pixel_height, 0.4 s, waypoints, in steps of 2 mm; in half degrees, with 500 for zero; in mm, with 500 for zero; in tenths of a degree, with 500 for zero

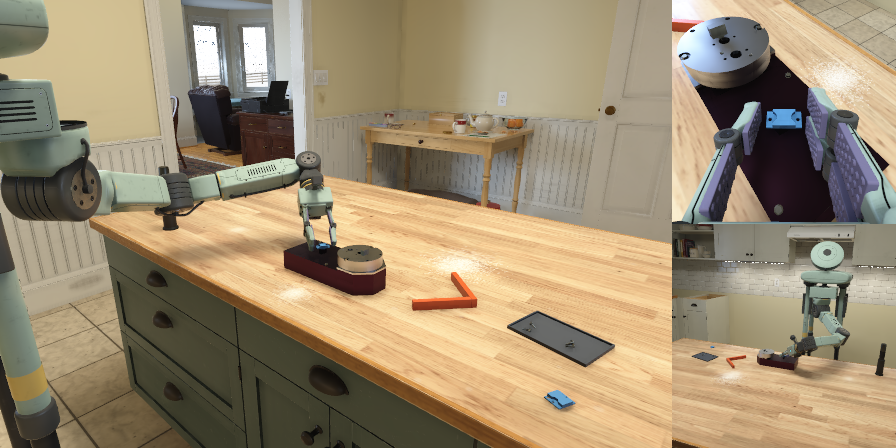R -37 385 1032, 17 53 -83, -98 0 -20, 40. Base. Camera 1222, 0 32 95, 100 1 0

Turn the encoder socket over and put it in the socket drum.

R322236421533500507500 B500500500
